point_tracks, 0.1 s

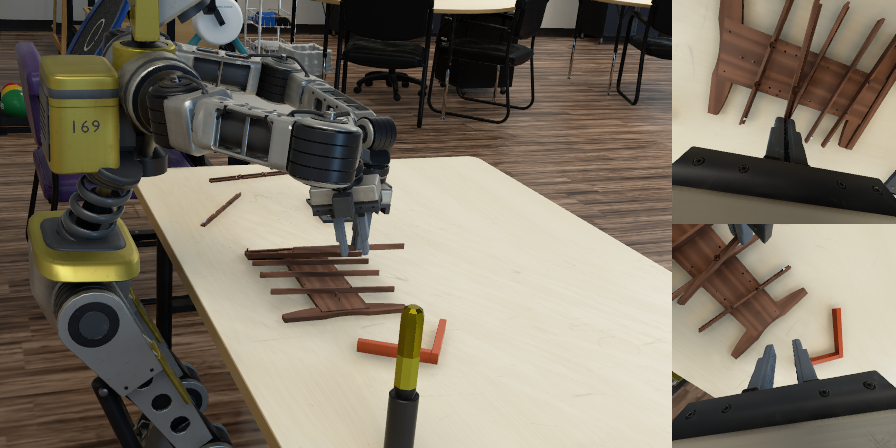R 31 39 1594, 15 89 43, 98 -7 -20, 24. L 43 33 1765, -13 94 33, -41 -35 84, 3. Base. Camera 1481, 7 -94 -34
0: (343.1, 181.2, 1.543)
1: (340.6, 247.1, 1.598)
2: (366.5, 245.4, 1.589)
10: (367.2, 179.2, 1.726)
11: (355.3, 238.3, 1.775)
12: (360.6, 242.8, 1.756)
base: (0.000, 0.000, 0.000)

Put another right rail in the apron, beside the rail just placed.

0: (357.7, 197.6, 1.506)
1: (346.0, 265.1, 1.557)
2: (372.5, 267.2, 1.547)
10: (349.7, 194.6, 1.695)
11: (342.5, 254.6, 1.745)
12: (345.4, 258.8, 1.727)
